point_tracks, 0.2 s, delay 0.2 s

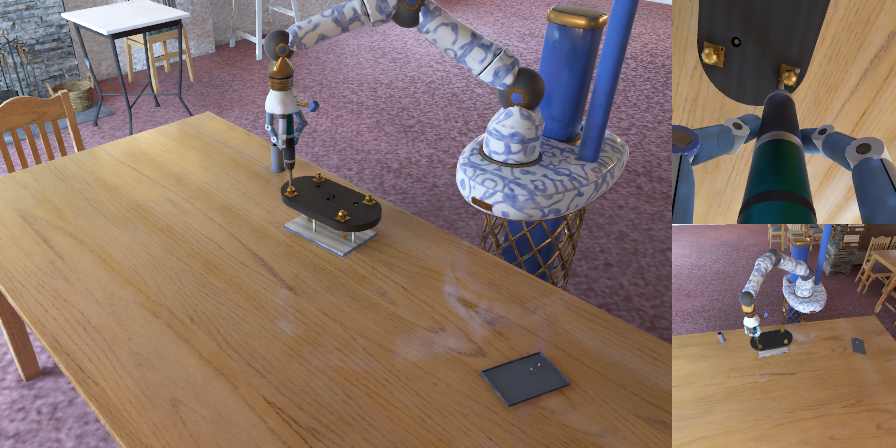R -133 -210 1597, 1 85 53, -84 30 -46, 17, tips 0 -26 145, 8 12 144, -4 8 144. Base. Camera 933, 0 -84 -54
0: (281.4, 97.7, 1.533)
1: (290.0, 140.3, 1.605)
2: (277.6, 143.6, 1.588)
3: (0.000, -0.026, 0.145)
4: (0.008, 0.012, 0.144)
5: (-0.004, 0.008, 0.144)
base: (0.000, 0.000, 0.000)

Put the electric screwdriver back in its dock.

0: (281.5, 98.1, 1.534)
1: (291.1, 140.7, 1.606)
2: (277.2, 144.4, 1.587)
3: (0.000, -0.030, 0.145)
4: (0.010, 0.012, 0.145)
5: (-0.007, 0.009, 0.144)
